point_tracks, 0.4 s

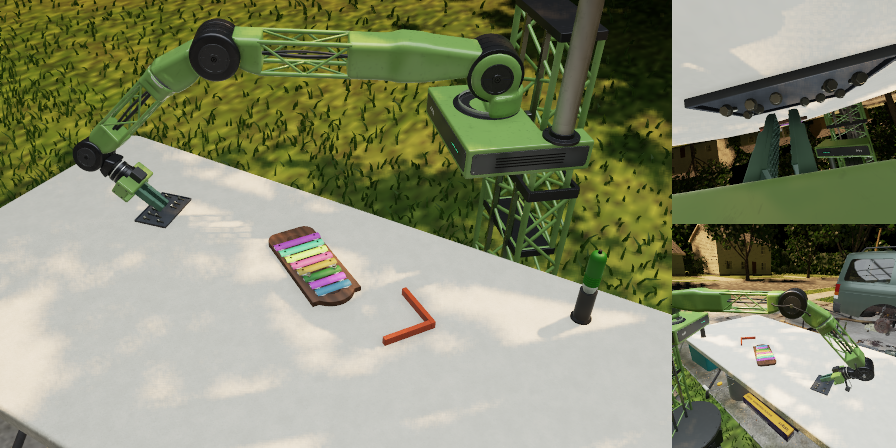R -470 -45 1923, 77 62 14, 31 -56 77, 14. Base. Camera 1123, 1 -81 -59
0: (129.8, 179.3, 1.905)
1: (161.9, 210.1, 1.909)
2: (168.0, 203.5, 1.936)
base: (0.000, 0.000, 0.000)

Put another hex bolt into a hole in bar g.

0: (126.4, 176.9, 1.905)
1: (158.5, 207.6, 1.909)
2: (164.7, 201.1, 1.935)
